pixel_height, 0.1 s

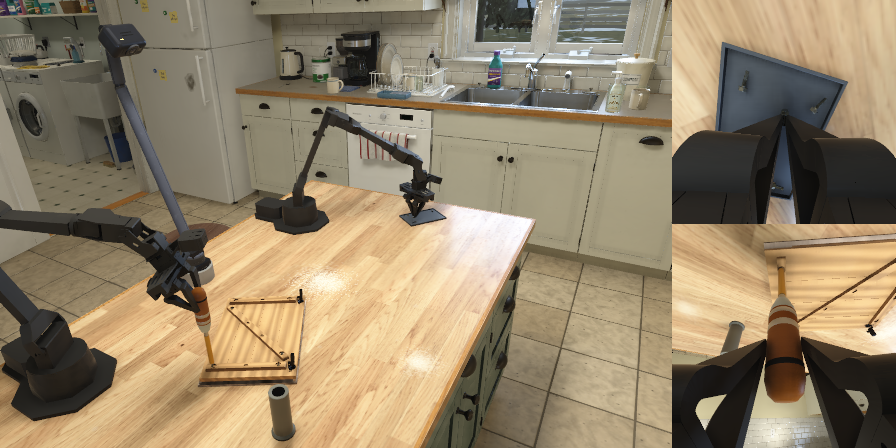R -316 576 835, 50 86 0, 1 0 100, 31. L 261 769 1632, 0 100 0, -55 0 83, 2. Camera 784, -2 44 90, 100 5 0

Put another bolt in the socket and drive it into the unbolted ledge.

R197302206500500500496 L414213015500500500499
